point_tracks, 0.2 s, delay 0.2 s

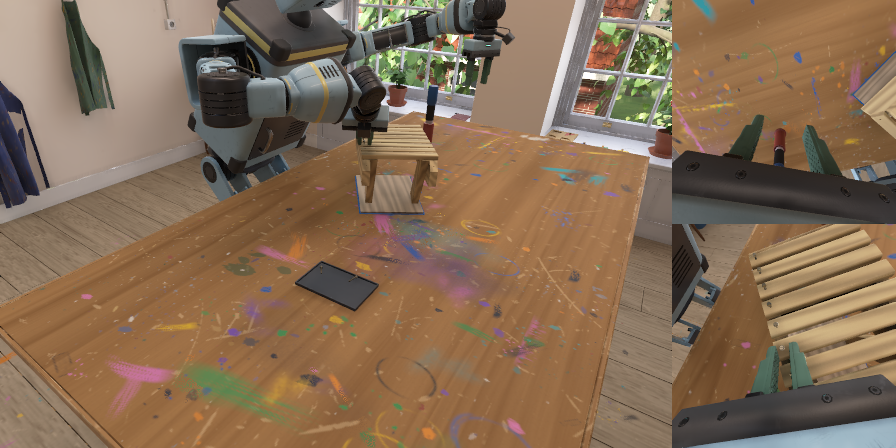R 76 -223 1133, 5 36 93, 99 7 -8, 15. L 447 -457 1366, -2 87 50, -91 19 -37, 52. Base. Camera 563, 2 -86 -50
0: (364.4, 111.1, 1.021)
1: (357.2, 138.3, 1.134)
2: (370.5, 139.0, 1.131)
10: (482.5, 38.8, 1.306)
11: (466.4, 80.3, 1.352)
12: (484.1, 78.8, 1.379)
base: (0.000, 0.000, 0.000)

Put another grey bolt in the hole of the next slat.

0: (364.2, 108.0, 1.017)
1: (356.9, 135.6, 1.130)
2: (370.2, 136.3, 1.128)
10: (482.5, 38.9, 1.306)
11: (466.4, 80.3, 1.352)
12: (484.1, 78.8, 1.379)
